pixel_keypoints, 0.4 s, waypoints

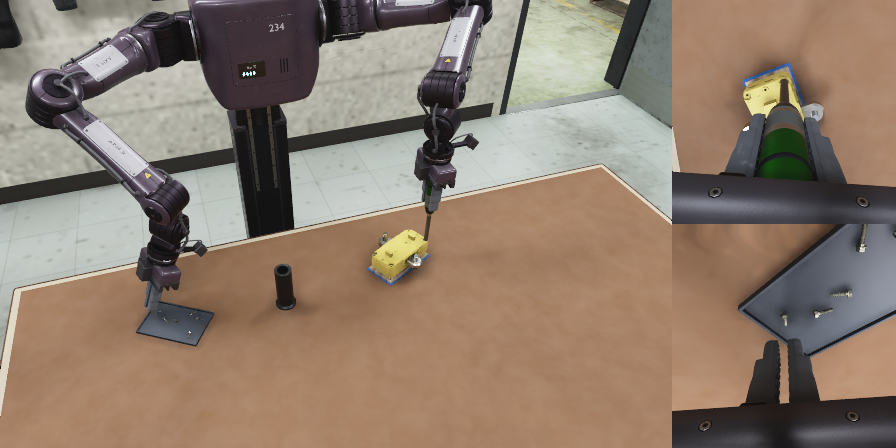R -420 181 1232, -32 86 39, 63 50 -60, 7. L 223 -54 1286, -2 77 64, 31 62 -72, 29. Base. Camera 1736, -1 -76 -65

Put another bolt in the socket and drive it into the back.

R326551500313611502319623498 L599404504594471512590464495 B500500500
